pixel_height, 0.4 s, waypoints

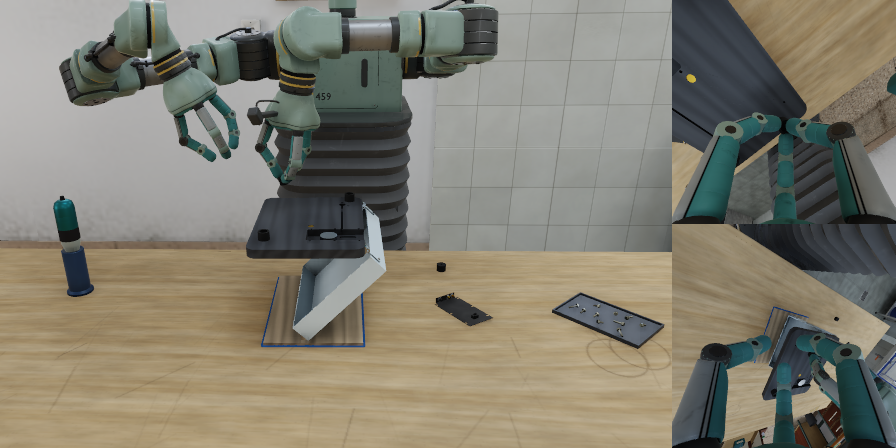R -210 251 1008, 42 90 7, 90 -41 -17, 34, tips 0 -25 146, 22 13 147, -22 13 147. L -94 289 972, -18 98 7, -97 -18 15, 9, tips 0 11 143, 13 -5 144, -12 -4 144. Base. Camera 515, 0 37 93, 100 1 0

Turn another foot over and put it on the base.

R197150261492490537500i500500500m500500500 L275185206491507481491t500499499i493502497m508502496
